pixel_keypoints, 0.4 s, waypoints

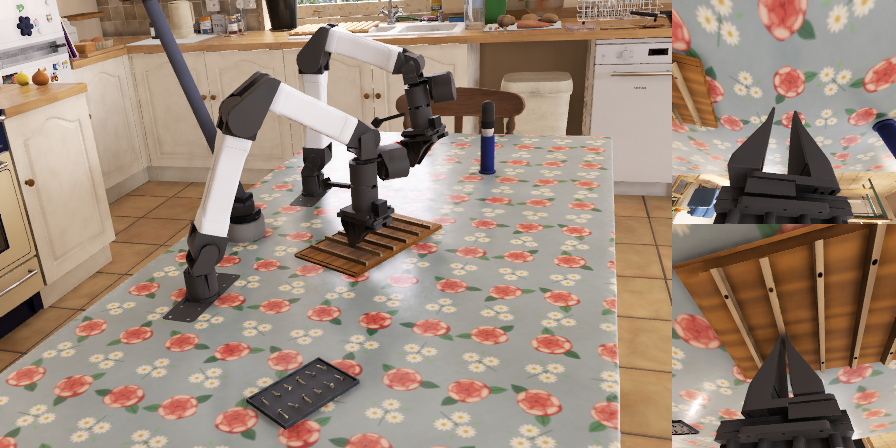R 36 40 1485, 7 92 38, 68 -32 66, 5. L 205 -162 1760, 21 94 27, 65 -34 69, 24. Camera 1389, -7 -92 -38

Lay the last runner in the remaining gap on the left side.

R512452502513530504518526501 L569338500581404498573408501
